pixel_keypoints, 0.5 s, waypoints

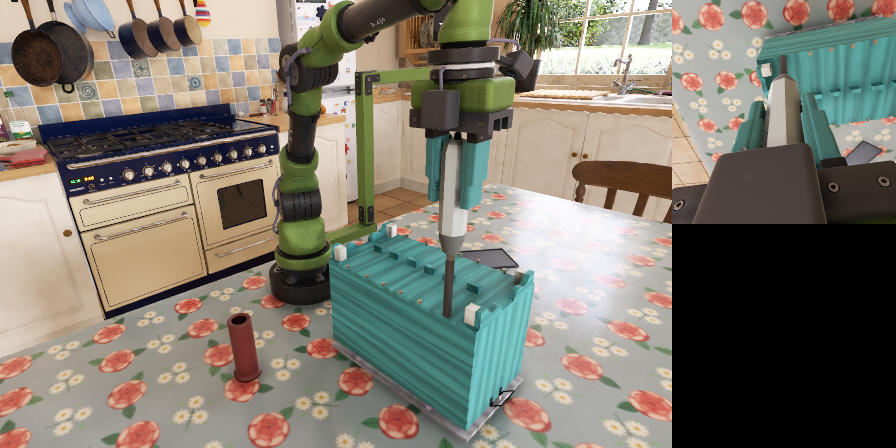R 135 -36 457, 5 93 38, -67 -25 70, 32. Camera 500, -5 -92 -39

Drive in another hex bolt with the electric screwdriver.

R623291502625459528609454479
